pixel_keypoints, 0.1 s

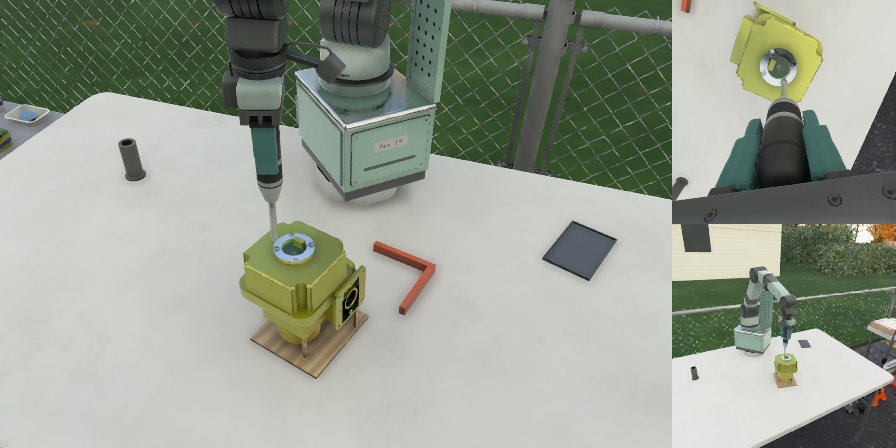R -90 -92 783, 0 76 64, 1 64 -76, 36. Camera 810, 0 -76 -65

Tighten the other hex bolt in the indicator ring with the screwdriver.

R425270499433388483431402516
